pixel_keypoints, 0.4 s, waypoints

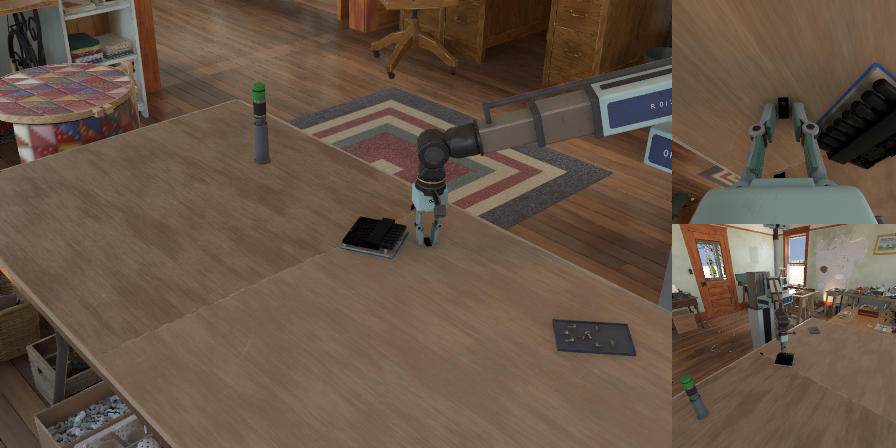R 214 29 1982, 0 86 51, -98 9 -16, 23. Base. Camera 1040, -1 -86 -50

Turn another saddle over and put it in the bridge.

R592449501599515501579518500 B500500500
